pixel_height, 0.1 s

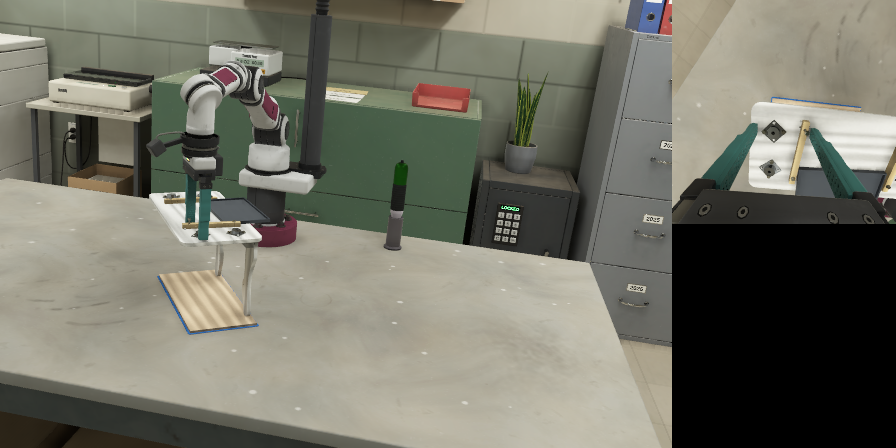R -219 463 1299, -1 100 1, -44 -1 90, 76. Camera 669, 3 32 95, 100 -9 0

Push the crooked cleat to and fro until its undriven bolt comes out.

R196219217500500500500
